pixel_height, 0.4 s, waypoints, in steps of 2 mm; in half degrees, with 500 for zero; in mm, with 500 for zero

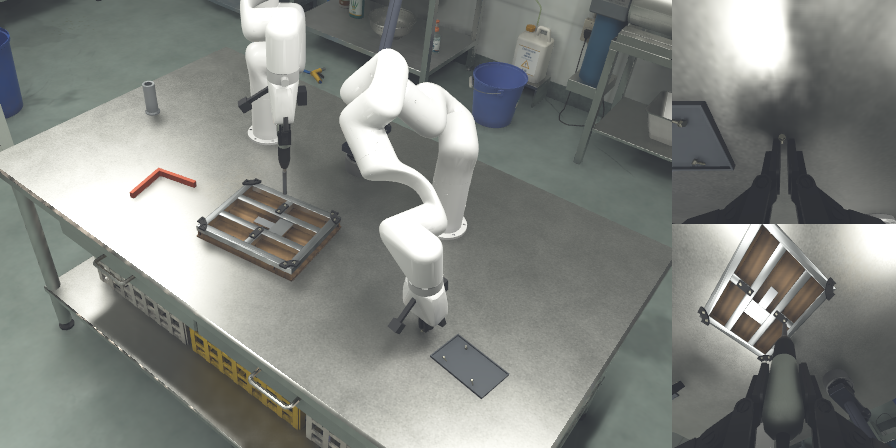R -96 950 1429, 0 100 -1, -16 1 99, 31. L 251 1201 1045, 15 98 13, -66 0 75, 7. Camera 1989, 2 66 75, 100 -3 0

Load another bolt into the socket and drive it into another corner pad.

R283131520500500500469 L426320392501500500493
